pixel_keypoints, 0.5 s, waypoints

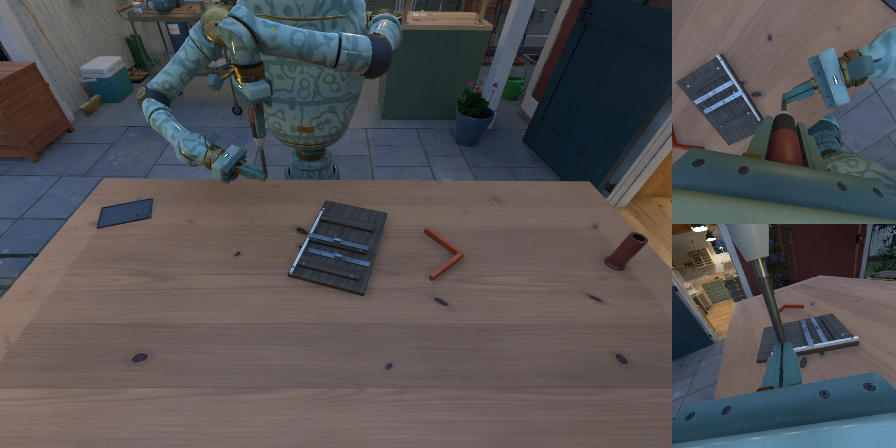R -204 -133 906, 94 35 -3, -27 66 -70, 2. L -192 -234 803, -2 72 69, -55 -58 60, 32. Base. Camera 690, 1 -72 -69

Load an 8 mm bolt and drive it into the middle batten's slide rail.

R386405500427425497425428503 L413281502414354489429359514 B500500500
